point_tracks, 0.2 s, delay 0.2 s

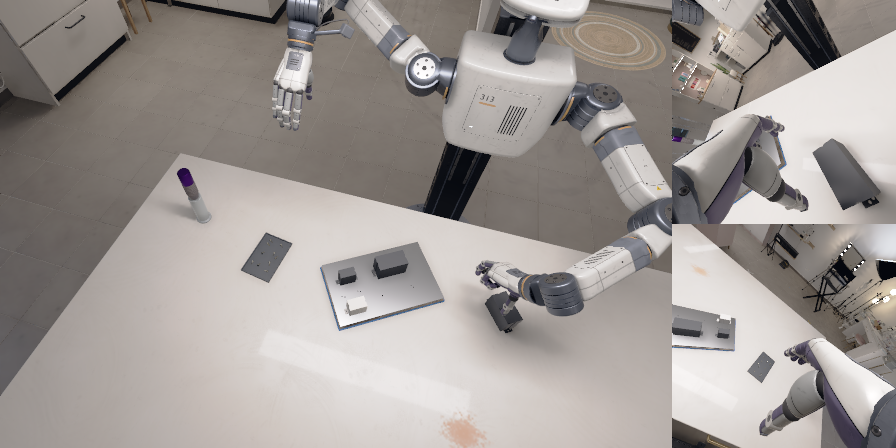R -85 -281 933, -2 56 83, -29 79 -54, 96, tips 15 -12 123, 21 106 124, 4 106 125, -13 107 122, -28 104 102. L 412 175 993, -18 59 78, 29 80 -54, 96, tips 15 12 123, 23 -106 124, 6 -106 126, -10 -41 65, -22 -39 60. Base. Camera 1784, 2 -56 -83
0: (297.2, 64.9, 0.834)
1: (308.1, 94.9, 0.965)
2: (292.2, 124.3, 0.902)
3: (0.015, -0.012, 0.123)
4: (0.021, 0.106, 0.124)
5: (0.004, 0.106, 0.125)
6: (-0.013, 0.107, 0.122)
7: (-0.028, 0.104, 0.102)
10: (517.6, 266.6, 0.899)
11: (503.6, 309.9, 0.962)
12: (481.1, 270.6, 1.024)
13: (0.015, 0.012, 0.123)
14: (0.023, -0.106, 0.124)
15: (0.006, -0.106, 0.126)
16: (-0.010, -0.041, 0.065)
17: (-0.022, -0.039, 0.060)
base: (0.000, 0.000, 0.000)

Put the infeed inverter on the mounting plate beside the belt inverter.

0: (297.1, 65.0, 0.834)
1: (308.0, 94.9, 0.964)
2: (292.1, 124.3, 0.901)
10: (531.3, 280.1, 0.897)
11: (522.9, 320.7, 0.965)
12: (499.3, 280.8, 1.027)
